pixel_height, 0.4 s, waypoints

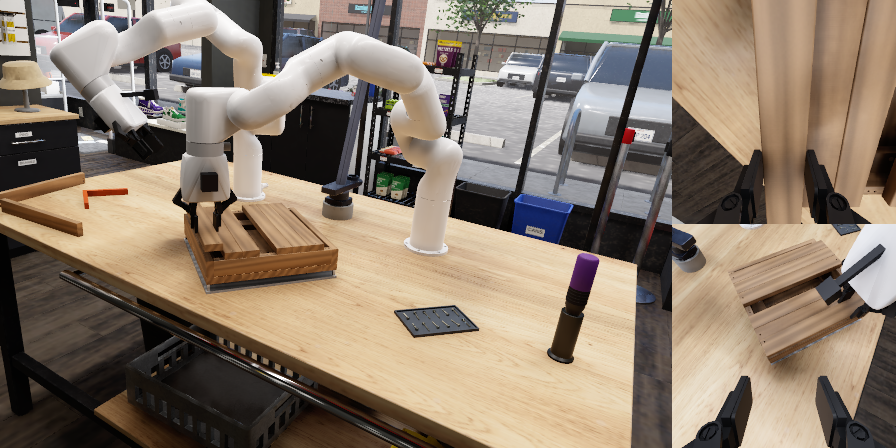R -429 268 1173, 67 75 -1, -4 2 -100, 58. L -254 388 1021, 1 100 0, 91 0 41, 37. Camera 522, 3 34 94, 100 -9 0

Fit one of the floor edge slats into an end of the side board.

R129150237467456515499 L205219134500500500463
